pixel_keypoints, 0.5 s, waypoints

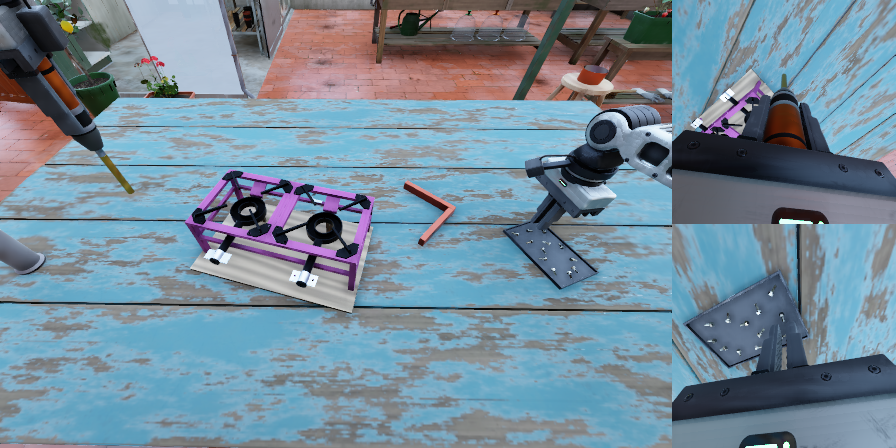R 426 -6 564, 1 65 76, -13 -75 64, 8. L -353 -144 364, 0 64 77, -38 -71 59, 34. Base. Head 0 50. Camera 464, 0 -64 -77

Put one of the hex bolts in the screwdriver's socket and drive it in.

R742426499708504495698485503 L328169426372335440376361452 B500500500 E500500
